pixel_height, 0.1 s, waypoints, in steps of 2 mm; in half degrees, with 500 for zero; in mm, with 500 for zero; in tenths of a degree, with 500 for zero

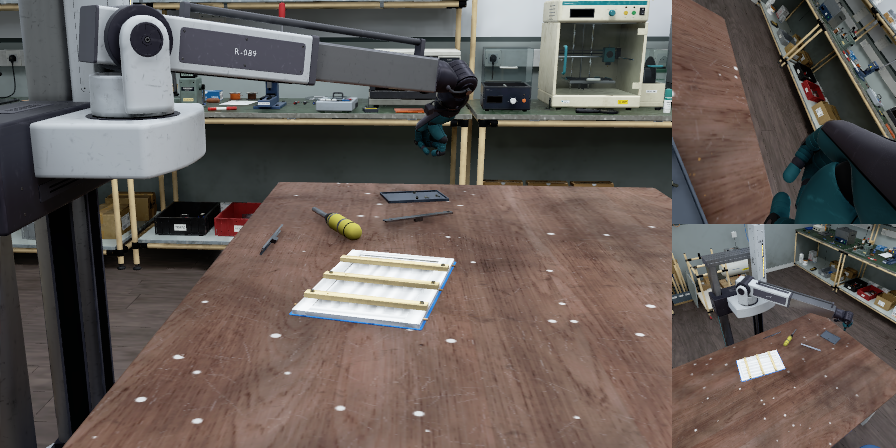R 242 321 1846, 15 99 9, -54 0 84, 0, tips 18 34 104, 19 62 105, 6 36 87, -9 32 78, -19 33 70. Base. Camera 1165, 0 26 97, 100 0 0

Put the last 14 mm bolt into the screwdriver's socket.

R427162417492455494500t500500500m500500500r500499499l500500500 B500500500
